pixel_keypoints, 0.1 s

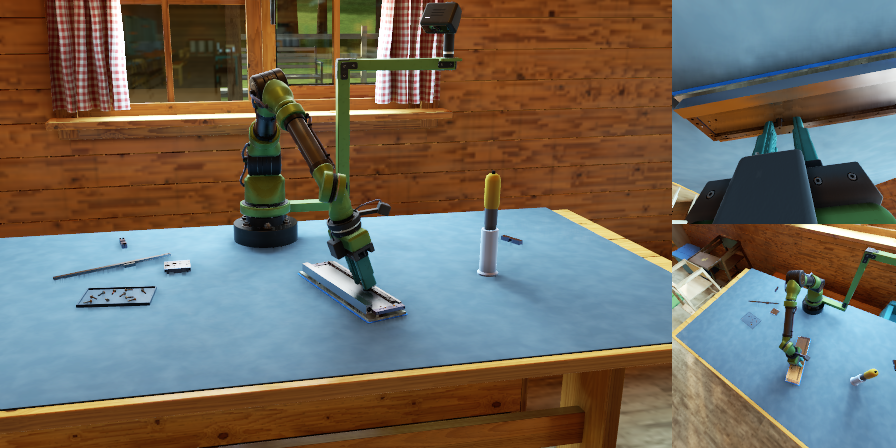R 60 116 1520, 31 86 41, -47 -24 85, 26. Camera 570, 0 -96 -28

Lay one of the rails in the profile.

R509510500530584508525580494
